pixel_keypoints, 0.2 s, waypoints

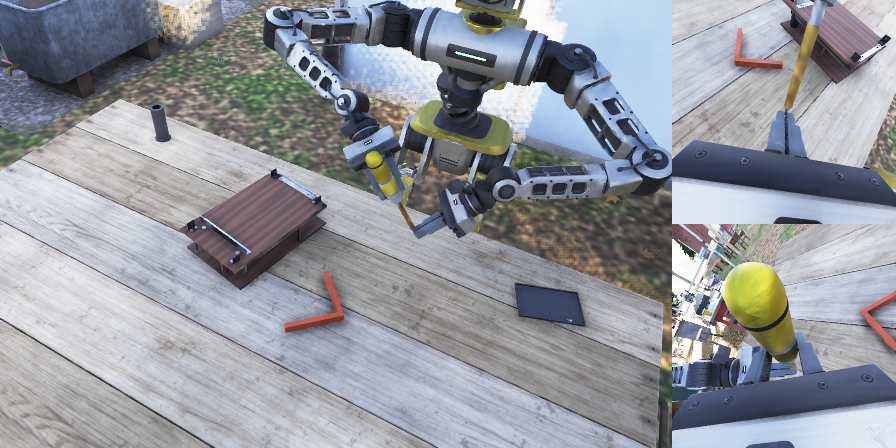R 114 -70 1033, 38 90 -20, -88 42 21, 33. L 190 17 1128, -78 48 40, -7 -70 71, 2. Base. Camera 921, 6 -71 -70

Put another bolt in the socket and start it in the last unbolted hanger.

R531373500563441501544455499 L628468497581504495582512500 B500500500
